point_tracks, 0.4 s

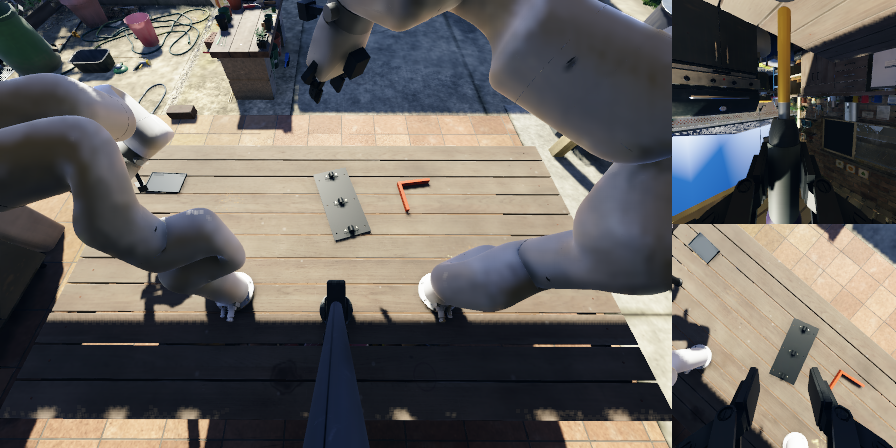R -19 -294 503, -28 18 94, 75 -57 33, 52. L -683 -86 647, -72 69 -6, 67 66 -34, 29. Camera 788, 0 -46 -89
0: (343.7, 31.0, 0.389)
1: (312.7, 91.0, 0.491)
2: (338.5, 78.2, 0.514)
10: (119.2, 161.7, 0.655)
11: (88.0, 197.0, 0.639)
12: (82.5, 185.9, 0.656)

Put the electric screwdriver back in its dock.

10: (119.0, 161.5, 0.654)
11: (86.2, 193.5, 0.644)
12: (83.9, 189.0, 0.650)
